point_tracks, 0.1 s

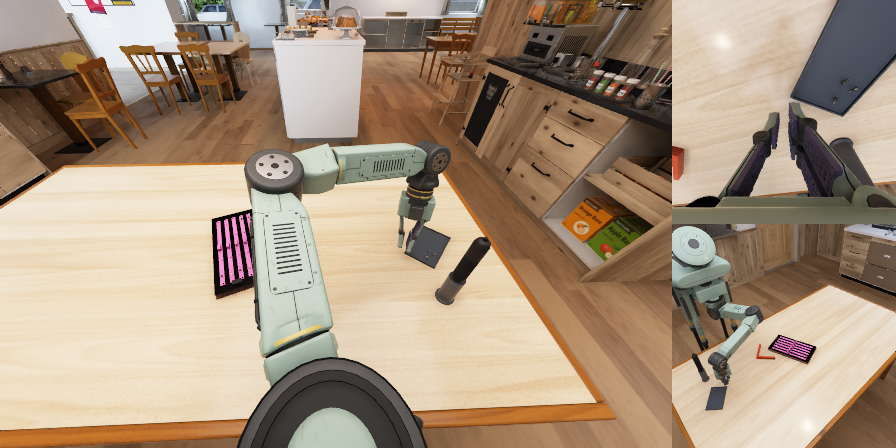R 201 53 653, -7 85 52, 96 19 -18, 11. Base. Head -2 45. Camera 559, 0 -71 -71
0: (414.5, 204.5, 0.591)
1: (398.6, 240.2, 0.656)
2: (409.5, 242.4, 0.650)
base: (0.000, 0.000, 0.000)
head: (-0.035, 0.787)

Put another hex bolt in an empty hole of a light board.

0: (430.8, 210.9, 0.593)
1: (412.8, 246.0, 0.657)
2: (423.9, 248.7, 0.650)
